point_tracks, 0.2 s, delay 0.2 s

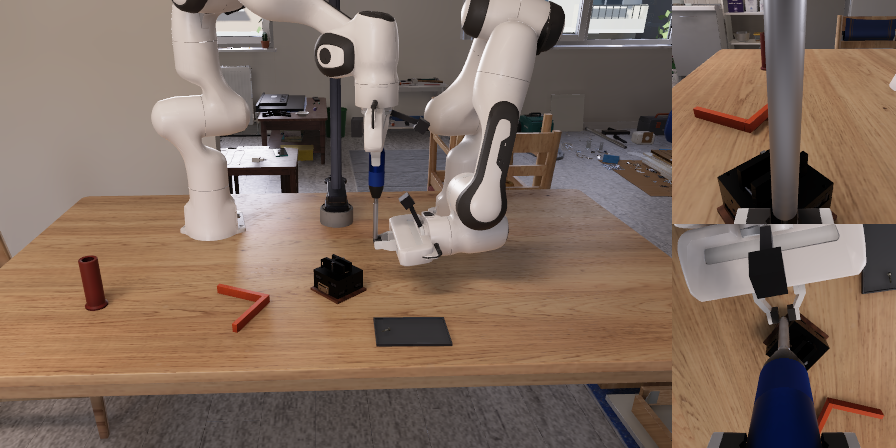R 87 -143 1169, 3 92 38, -14 38 -91, 34. L 97 40 1244, -100 9 0, -3 -38 92, 12. Camera 631, 0 -92 -38
0: (375.7, 98.4, 1.123)
1: (376.8, 152.2, 1.194)
2: (375.0, 159.1, 1.144)
10: (431.0, 236.1, 1.244)
11: (377.3, 237.9, 1.259)
12: (378.8, 243.8, 1.229)

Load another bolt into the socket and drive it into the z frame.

0: (375.4, 88.8, 1.116)
1: (376.0, 145.6, 1.171)
2: (375.3, 148.0, 1.152)
10: (430.8, 238.1, 1.246)
11: (377.2, 239.8, 1.261)
12: (378.7, 245.8, 1.231)
